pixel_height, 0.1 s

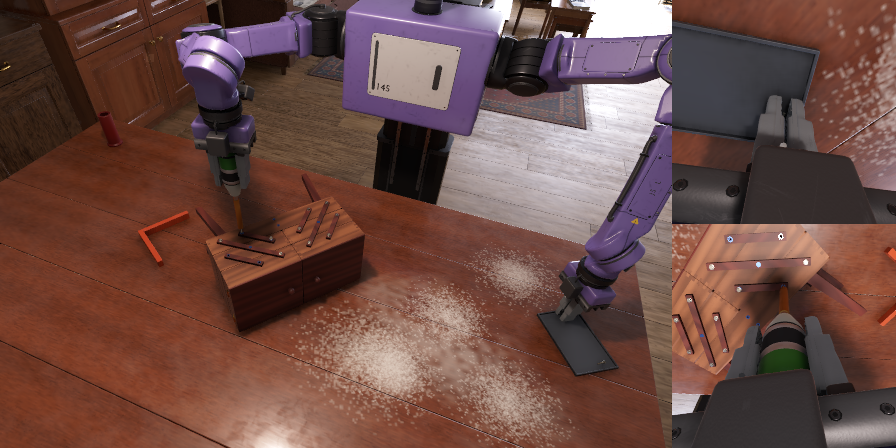R -180 484 629, -1 100 -1, -99 -1 12, 37. L 529 766 537, -3 100 0, -19 0 98, 6. Base. Camera 785, 2 69 73, 100 -3 0

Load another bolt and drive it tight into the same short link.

R231177300500500500490 L565313015500500500502 B500500500
